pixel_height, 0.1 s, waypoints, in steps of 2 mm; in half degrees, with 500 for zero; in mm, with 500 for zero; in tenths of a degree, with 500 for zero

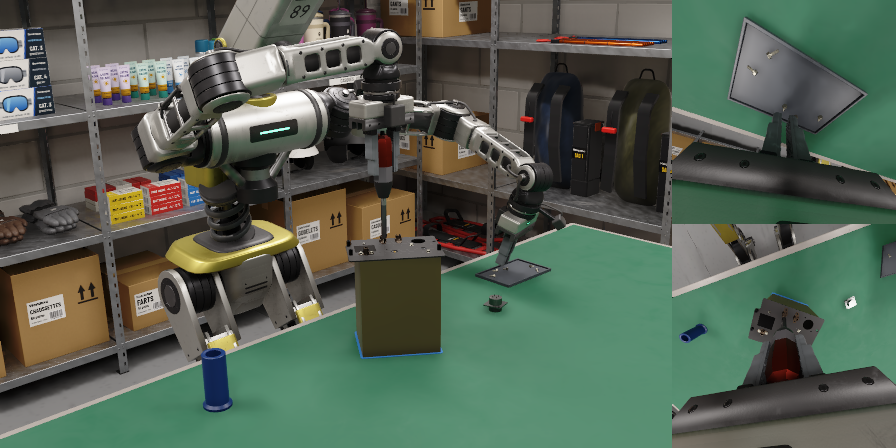R 71 329 1393, 0 100 -1, 81 0 59, 33. L 356 629 1715, -26 95 19, -59 0 -81, 8. Base. Camera 1420, -1 30 95, 100 4 0

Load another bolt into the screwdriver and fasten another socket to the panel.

R380165545500500501490 L502257396500500500501 B500500500
